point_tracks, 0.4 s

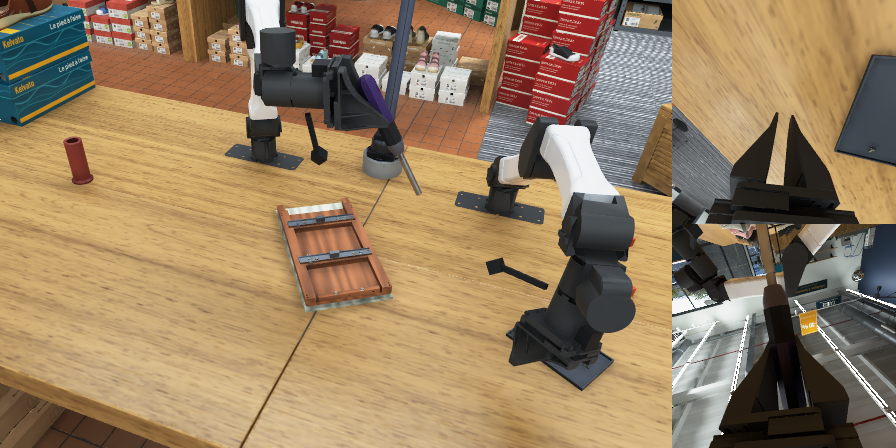R 76 -171 927, 98 9 -16, 18 -57 80, 27. L 280 205 868, -23 89 39, 84 -3 55, 15. Camera 725, 3 -81 -59
0: (310.2, 114.6, 0.946)
1: (379.8, 125.0, 0.908)
2: (383.2, 112.7, 0.946)
10: (546.2, 290.2, 0.821)
11: (524.6, 354.5, 0.877)
12: (509.6, 358.1, 0.858)

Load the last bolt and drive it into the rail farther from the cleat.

0: (310.4, 116.2, 0.948)
1: (380.3, 125.3, 0.914)
2: (382.9, 115.5, 0.943)
10: (599.1, 298.8, 0.813)
11: (582.6, 360.6, 0.875)
12: (571.5, 369.4, 0.853)
